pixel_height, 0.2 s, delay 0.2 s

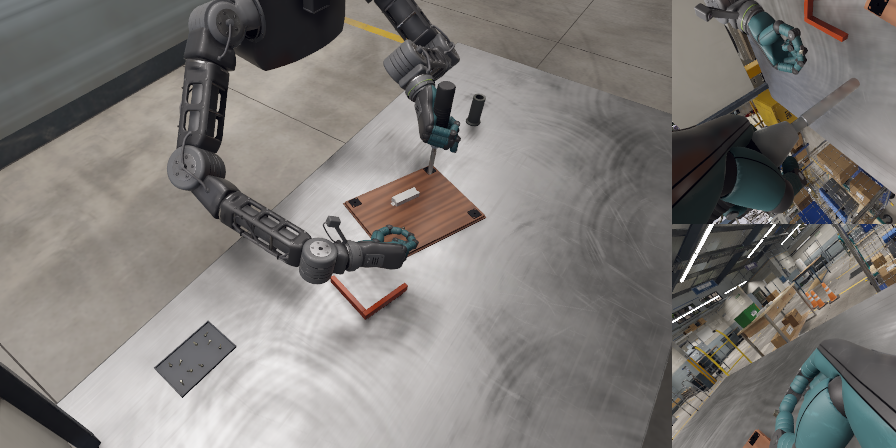R 153 812 666, 51 26 82, 85 -1 -53, 0, tips 18 39 106, 19 51 107, 7 45 62, -10 43 55. L 273 642 769, 88 22 -42, 47 -29 83, 0, tips 36 -62 104, 20 -35 73, 5 -36 72, -9 -31 69. Base. Camera 962, 0 76 65, 100 0 0

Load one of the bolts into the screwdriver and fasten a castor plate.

R419200164537490479500t501505498i501495497m500500500r500499501 L464142319501500501500t498489493i502494478m500493478r500489478
